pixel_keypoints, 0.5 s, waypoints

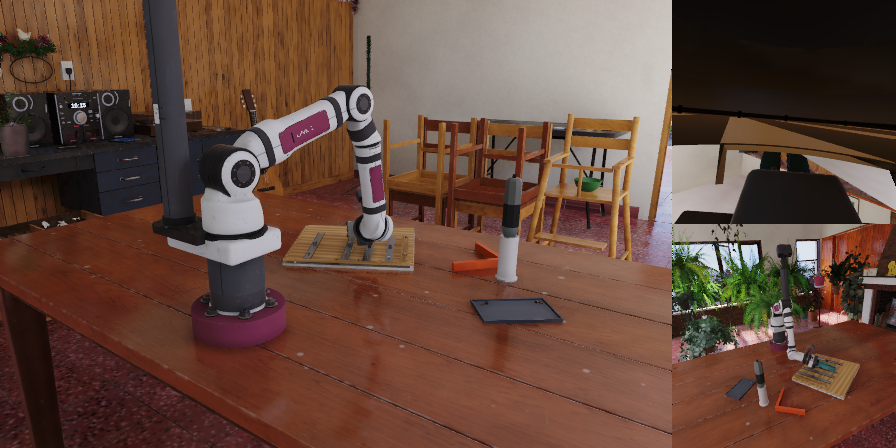R 47 16 1440, -18 4 98, -98 6 -18, 6. Camera 457, -1 -96 -28

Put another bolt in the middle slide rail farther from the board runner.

R527507501520509500513510501
